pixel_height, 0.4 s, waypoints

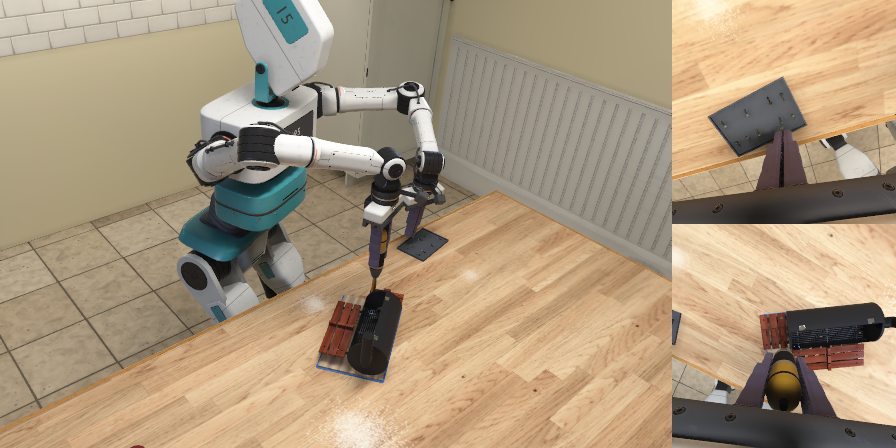R 156 906 1230, 0 100 0, -48 -1 -88, 36. L 286 1042 1551, -8 99 13, -85 0 -53, 2. Base. Camera 1094, 3 55 83, 100 -6 0

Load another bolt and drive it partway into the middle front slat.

R377255191500500500490 L404231072490556497499 B500500500
